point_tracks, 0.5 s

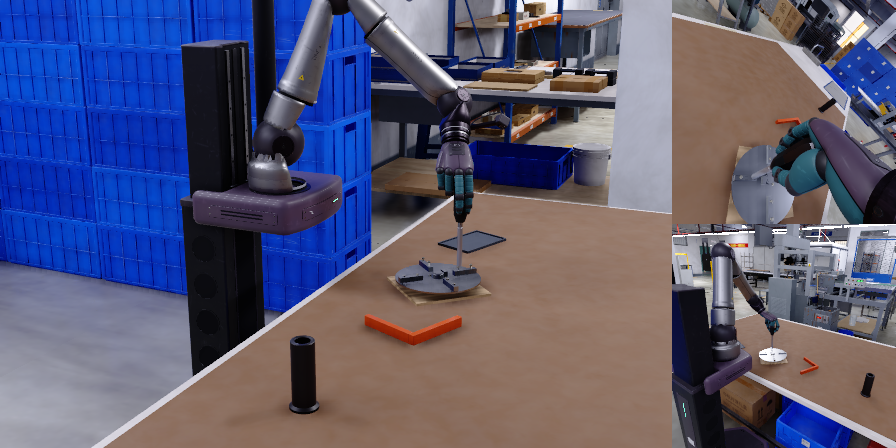R 268 -37 1874, 3 98 22, -11 22 -97, 19, tips 15 31 124, 24 63 124, 6 67 124, -10 43 56, -22 42 50. Base. Camera 682, -1 -96 -29
0: (462.2, 148.8, 1.848)
1: (461.8, 203.6, 1.893)
2: (462.4, 207.3, 1.855)
3: (0.015, 0.031, 0.124)
4: (0.024, 0.063, 0.124)
5: (0.006, 0.067, 0.124)
6: (-0.010, 0.043, 0.056)
7: (-0.022, 0.042, 0.050)
base: (0.000, 0.000, 0.000)

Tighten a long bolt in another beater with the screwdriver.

0: (461.5, 143.6, 1.841)
1: (461.2, 199.4, 1.879)
2: (461.5, 201.7, 1.855)
3: (0.017, 0.058, 0.113)
4: (0.022, 0.054, 0.121)
5: (0.006, 0.051, 0.117)
6: (-0.010, 0.042, 0.056)
7: (-0.021, 0.042, 0.050)
